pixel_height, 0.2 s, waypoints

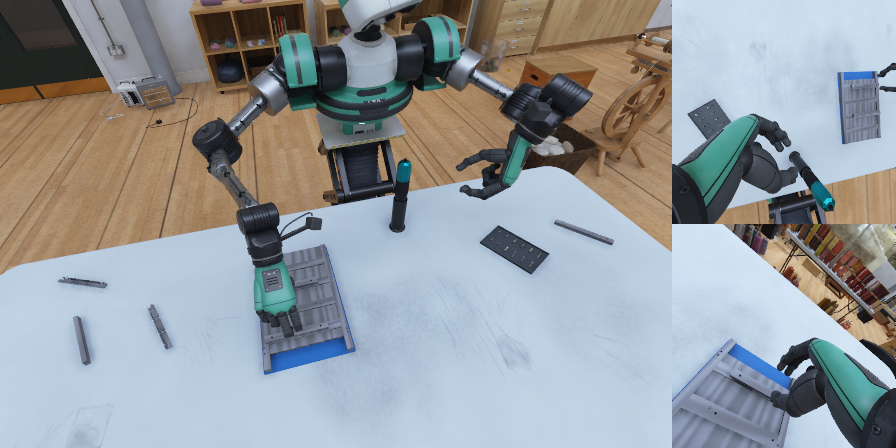R -122 600 328, 3 100 0, 23 -1 -97, 31, tips 15 24 124, 24 70 125, 6 70 125, -10 40 66, -21 39 60. L 262 437 563, -75 53 40, -22 -76 60, 31, tips 15 -23 124, 24 -70 125, 6 -70 125, -10 -40 66, -21 -39 60. Base. Camera 694, -4 71 70, 100 5 0

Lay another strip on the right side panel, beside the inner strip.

R291315098t500500500i500500500m500500500r500500500l500500499 L466179254489506486500t500500500i500500500m500500500r500499499l500500499 B500500500
